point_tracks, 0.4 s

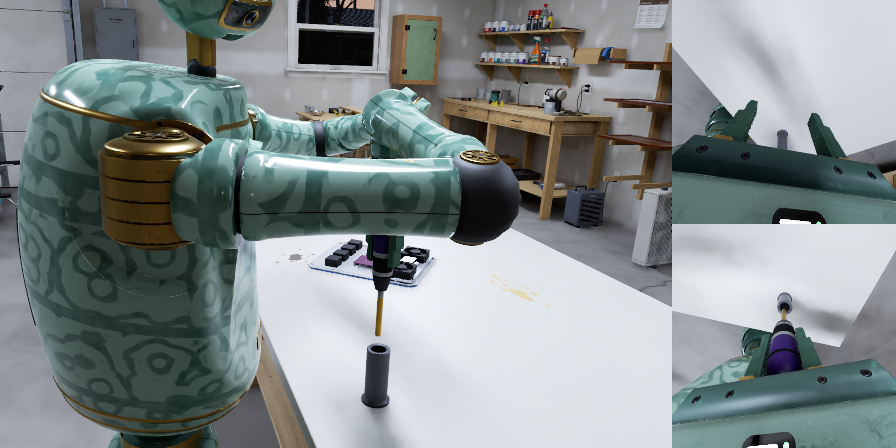R 74 50 893, -4 96 29, 70 23 -67, 32. L 123 -6 1116, -4 96 29, 92 14 -37, 71. Base. Camera 557, 4 -96 -28
0: (387.7, 179.7, 0.858)
1: (370.1, 250.3, 0.910)
2: (395.4, 259.3, 0.875)
10: (402.3, 159.0, 1.082)
11: (420.8, 223.1, 1.099)
12: (376.0, 216.4, 1.133)
base: (0.000, 0.000, 0.000)

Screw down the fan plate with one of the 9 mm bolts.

0: (387.7, 179.5, 0.858)
1: (377.6, 252.8, 0.899)
2: (387.4, 256.3, 0.885)
10: (402.3, 159.0, 1.081)
11: (420.8, 223.1, 1.099)
12: (376.0, 216.4, 1.132)
base: (-0.001, 0.003, 0.005)
